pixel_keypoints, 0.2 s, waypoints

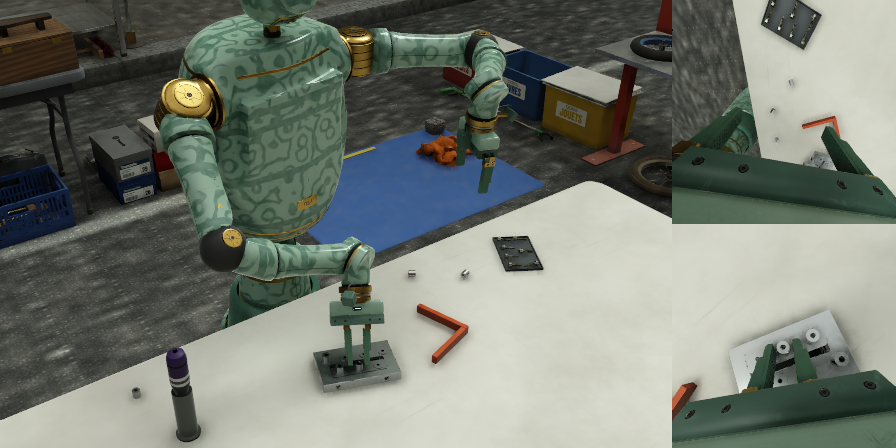R 46 281 1588, 4 100 -2, -100 4 -5, 24. L 308 -114 1738, -5 81 59, 29 57 -77, 110. Base. Camera 1132, -1 -84 -54

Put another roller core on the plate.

R519603494 L642355500 B500500500
